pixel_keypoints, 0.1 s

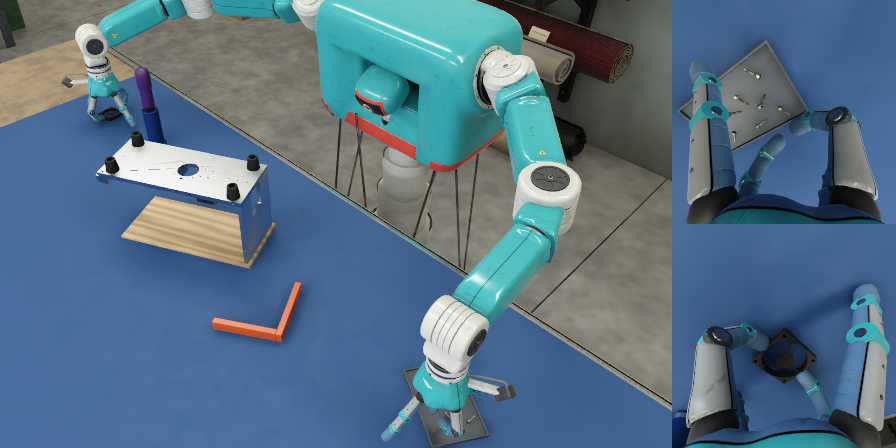R -607 -294 1693, -1 75 67, 58 -54 61, 44, tips 0 -29 111, 87 0 116, 0 29 111, -88 0 115. L 156 298 973, -1 75 67, 43 60 -67, 10, tips 0 17 110, 88 0 116, 0 -7 110, -88 0 116. Base. Camera 910, 1 -75 -66

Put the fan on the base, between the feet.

R265272496268339499283326493t500504499i496500503m500495498r503500502 L608716500t500500500i504500496m500499499r497500496 B500500500
